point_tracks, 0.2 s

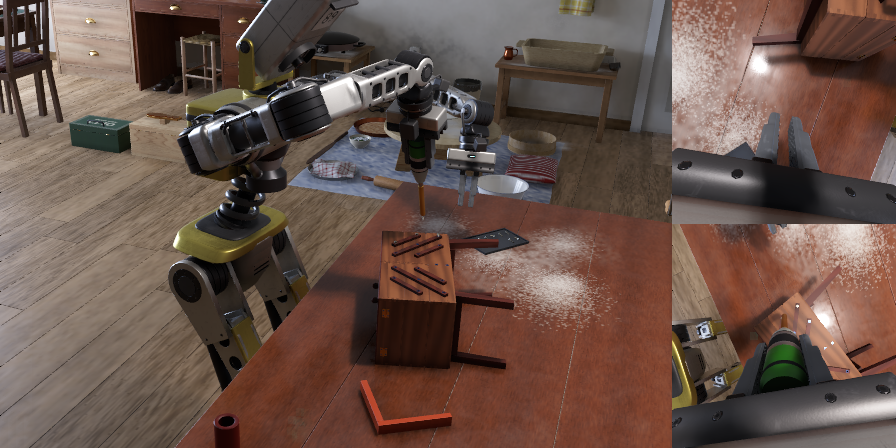R 171 -132 1610, 13 76 63, 86 23 -45, 37. L 307 -53 1858, -12 99 6, -97 -13 20, 12. Base. Camera 885, 2 -91 -41
0: (414.8, 108.1, 1.534)
1: (406.0, 155.7, 1.623)
2: (431.2, 161.0, 1.597)
10: (471.5, 150.0, 1.851)
11: (458.1, 199.9, 1.862)
12: (471.9, 201.6, 1.855)
base: (0.000, 0.000, 0.000)

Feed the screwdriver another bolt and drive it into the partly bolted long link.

0: (408.0, 104.2, 1.524)
1: (404.1, 158.1, 1.593)
2: (413.1, 160.0, 1.584)
10: (472.5, 154.8, 1.852)
11: (461.1, 203.7, 1.886)
12: (474.7, 204.5, 1.884)
